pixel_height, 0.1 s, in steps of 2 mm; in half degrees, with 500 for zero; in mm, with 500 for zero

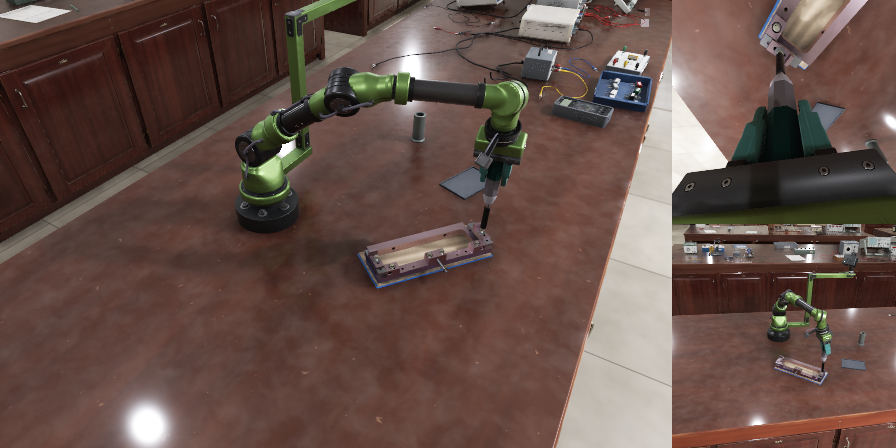R 339 606 900, 12 96 24, -91 1 42, 34. Camera 1572, -1 63 77, 100 2 0

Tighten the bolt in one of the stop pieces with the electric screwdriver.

R493175483500500500467
